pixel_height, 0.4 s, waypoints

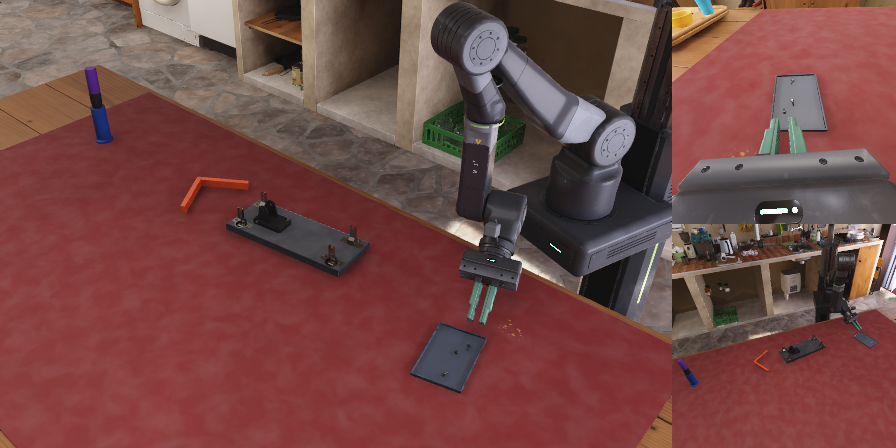R 266 931 993, -33 54 -78, -92 0 39, 12. Base. Camera 971, 0 59 81, 100 0 0

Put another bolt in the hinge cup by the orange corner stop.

R469340016500493500500 B500500500
